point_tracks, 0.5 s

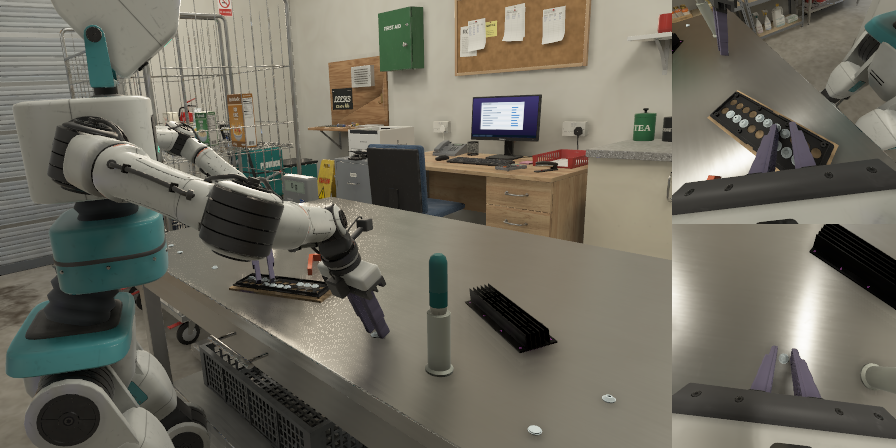R 80 206 1025, 38 79 47, 63 15 -76, 24. L -178 135 1305, 20 85 -49, -97 11 -22, 22. Base. Camera 472, -6 -97 -25
0: (353.4, 281.9, 0.969)
1: (367.9, 323.3, 1.042)
2: (383.3, 330.1, 1.009)
10: (258.1, 235.6, 1.365)
11: (256.1, 277.3, 1.301)
12: (272.6, 275.2, 1.310)
base: (0.000, 0.000, 0.000)

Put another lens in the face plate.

0: (353.5, 281.9, 0.969)
1: (370.0, 324.1, 1.038)
2: (381.3, 329.2, 1.013)
10: (258.1, 235.5, 1.365)
11: (256.1, 277.3, 1.301)
12: (272.5, 275.1, 1.310)
